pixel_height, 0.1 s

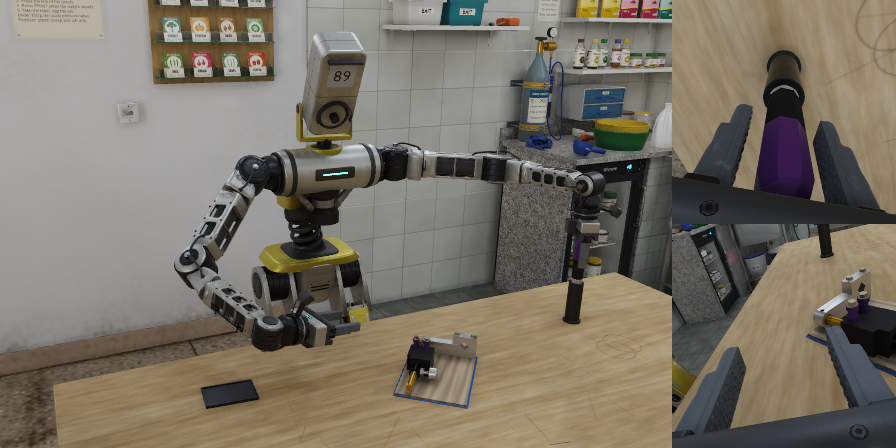R 31 658 1350, 81 13 57, 58 1 -82, 60. L 660 601 1616, 0 100 0, -8 0 -100, 46. Base. Camera 779, 0 30 95, 100 -1 0

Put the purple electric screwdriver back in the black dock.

R345320120 L578259178500500500500 B500500500
